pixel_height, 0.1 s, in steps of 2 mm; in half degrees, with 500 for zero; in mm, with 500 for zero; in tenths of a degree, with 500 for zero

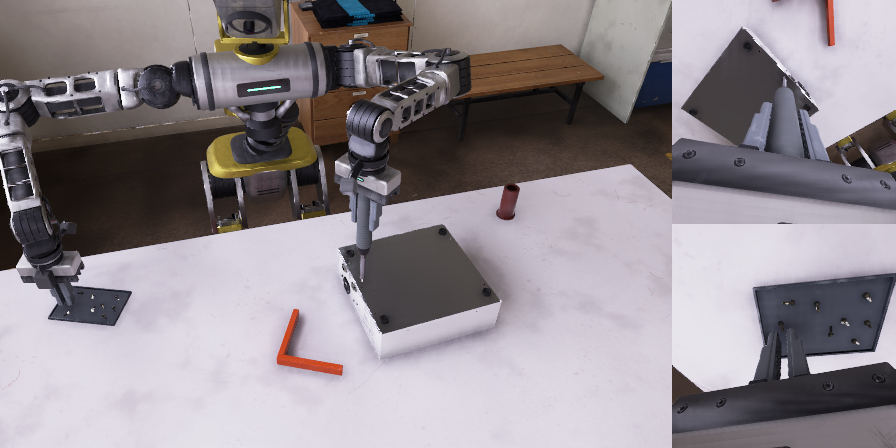R -582 922 832, 0 100 0, 100 0 1, 9. L 56 687 818, 0 100 0, -79 0 61, 30. Base. Camera 1710, 0 65 76, 100 0 0

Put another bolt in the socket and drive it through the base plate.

R066301388500504500501 L363223505500500500470
